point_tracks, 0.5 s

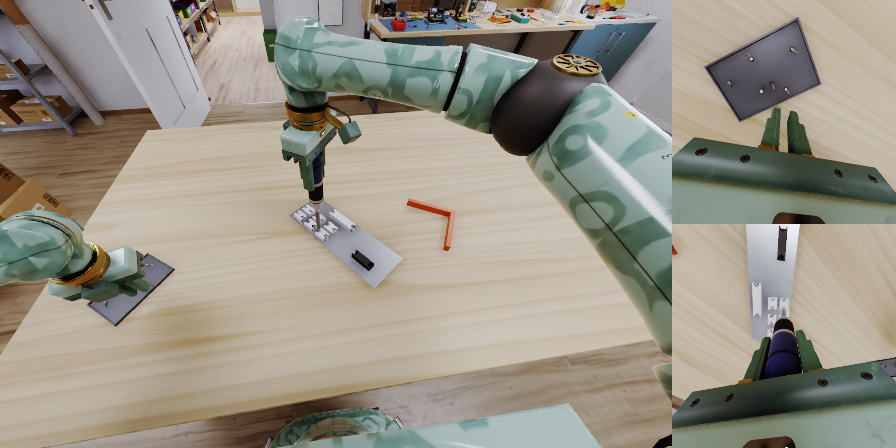R -44 -93 489, 0 62 78, -45 70 -56, 33. L -410 132 495, -7 50 86, 91 -33 26, 11. Base. Camera 520, 0 -63 -78
0: (308.4, 120.8, 0.395)
1: (319.6, 169.6, 0.504)
2: (306.6, 185.1, 0.474)
10: (88.1, 267.0, 0.392)
11: (144.4, 283.9, 0.499)
12: (127.4, 290.1, 0.491)
base: (0.000, 0.000, 0.000)

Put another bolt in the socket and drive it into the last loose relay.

0: (308.3, 120.1, 0.394)
1: (318.4, 170.6, 0.500)
2: (307.8, 183.1, 0.476)
10: (41.4, 271.3, 0.401)
11: (105.7, 295.1, 0.500)
12: (87.8, 303.0, 0.489)
